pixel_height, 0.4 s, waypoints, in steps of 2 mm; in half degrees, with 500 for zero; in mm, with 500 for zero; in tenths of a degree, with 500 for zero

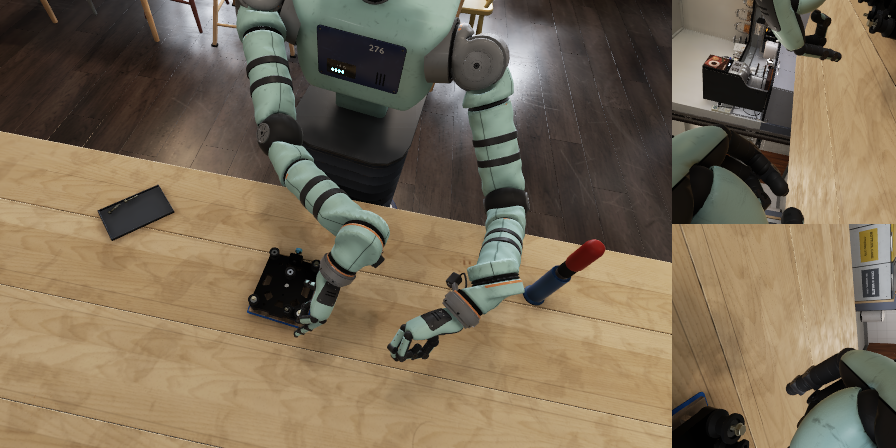R -12 706 264, -51 83 20, -15 14 -98, 60, tips 13 -10 103, 13 87 105, 6 36 62. L 169 671 162, -20 81 -54, 92 35 17, 5, tips 14 -27 90, 15 -53 91, 5 -36 62. Base. Camera 1554, 6 84 54, 100 -7 0

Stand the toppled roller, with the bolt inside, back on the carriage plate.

R302307424500500500479t500515501i500487500m500500499 L405360442500500499501t500500500i500500500m500500499 B500500500
